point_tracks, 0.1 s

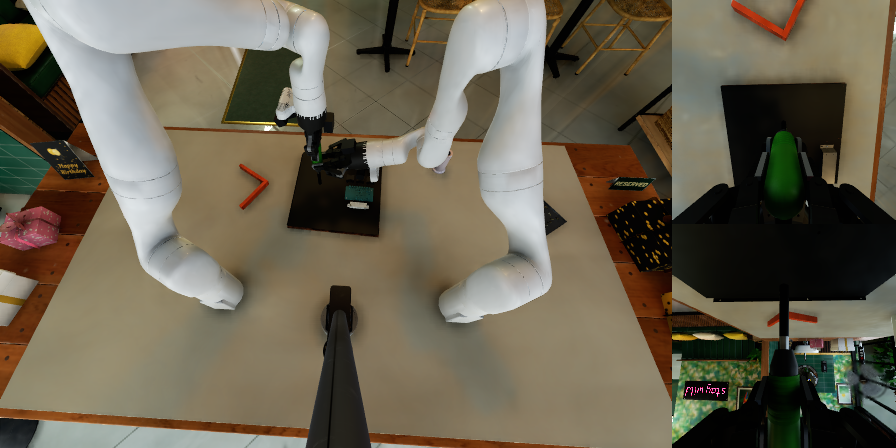R -43 -188 810, -93 3 37, -14 89 -44, 31. L -57 -211 768, 2 45 89, 14 -89 44, 32. Camera 805, 0 -45 -89
0: (359.1, 155.0, 0.766)
1: (321.9, 153.4, 0.822)
2: (319.0, 166.9, 0.799)
10: (310.5, 114.1, 0.660)
11: (316.4, 141.4, 0.779)
12: (313.3, 155.3, 0.756)

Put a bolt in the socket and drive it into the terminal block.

0: (359.2, 154.8, 0.765)
1: (321.6, 154.4, 0.819)
2: (319.3, 165.3, 0.800)
10: (310.5, 114.1, 0.660)
11: (316.1, 142.7, 0.777)
12: (313.6, 154.0, 0.758)
